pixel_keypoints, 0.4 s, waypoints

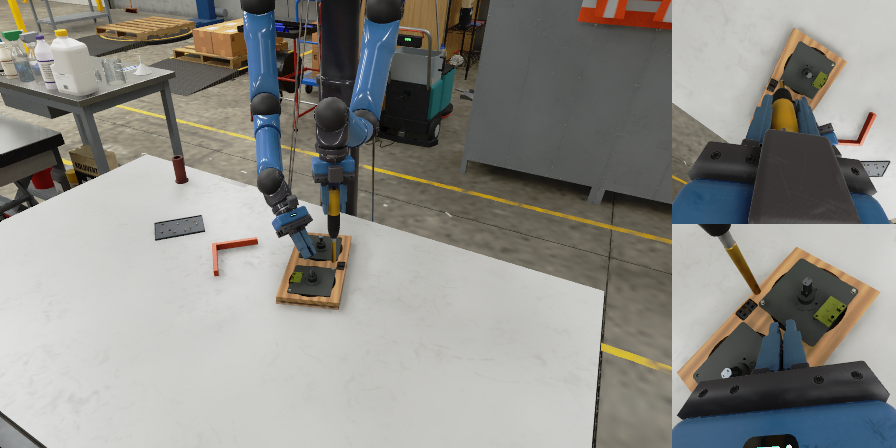R -74 78 1208, 48 87 -10, -76 35 -54, 7. L -5 -40 1085, 2 91 41, -99 8 -14, 31. Base. Camera 791, 1 -83 -55

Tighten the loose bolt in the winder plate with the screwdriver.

R452484500477538502467545498 L496406503493477505501477501 B500500500
